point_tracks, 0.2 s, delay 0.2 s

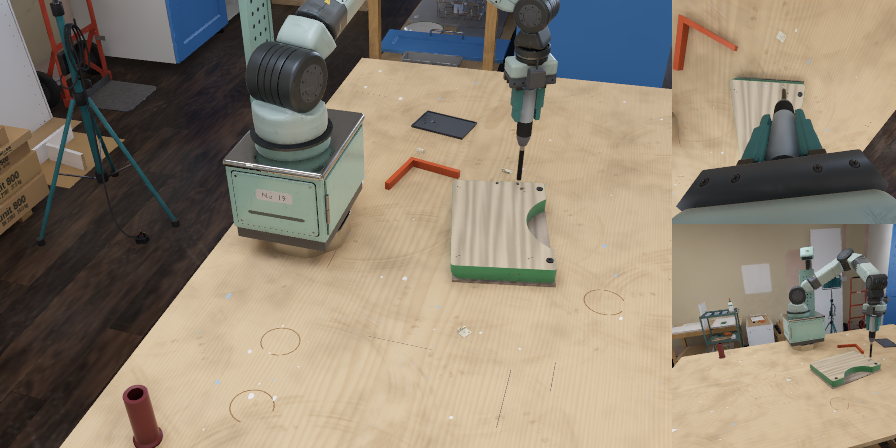R 399 -233 1602, 5 81 58, 99 -11 6, 32. Camera 1749, -5 -81 -58
0: (530.5, 58.7, 1.532)
1: (512.9, 113.4, 1.600)
2: (536.9, 110.9, 1.603)

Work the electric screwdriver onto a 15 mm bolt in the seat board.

0: (524.7, 55.8, 1.523)
1: (514.7, 110.1, 1.592)
2: (524.0, 109.2, 1.594)
